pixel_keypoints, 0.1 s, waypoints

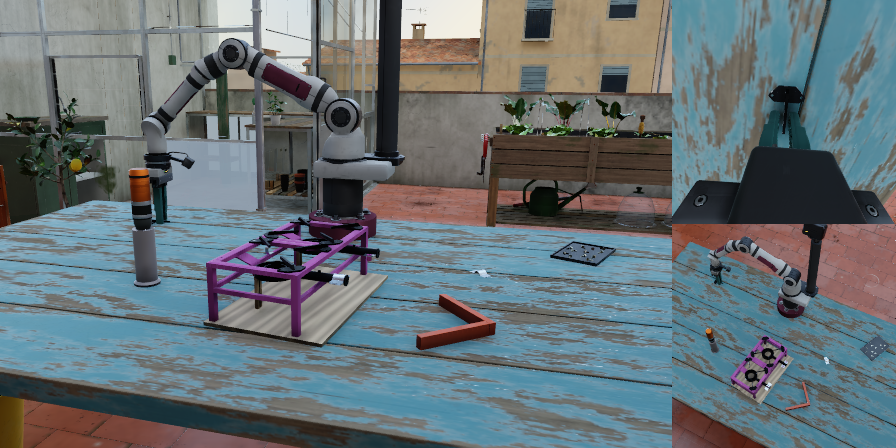R -463 -14 1509, -1 97 24, 16 -23 96, 12. Camera 364, 1 -97 -24

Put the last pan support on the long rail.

R323425501322495498330490503
